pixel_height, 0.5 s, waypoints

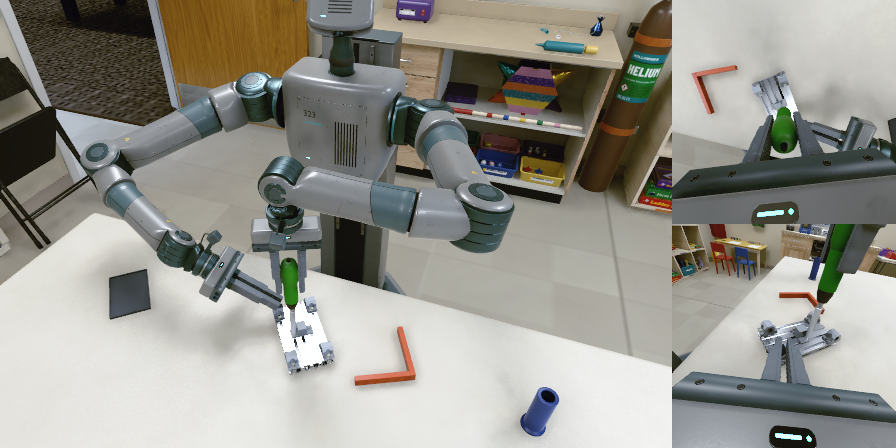R -138 826 733, 86 46 -21, -23 0 -97, 8. L -91 699 665, 0 100 0, -100 0 -9, 36. Base. Camera 889, 0 63 78, 100 -1 0

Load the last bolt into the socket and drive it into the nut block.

R274301059501500501501 L289284190500500500490 B500500500
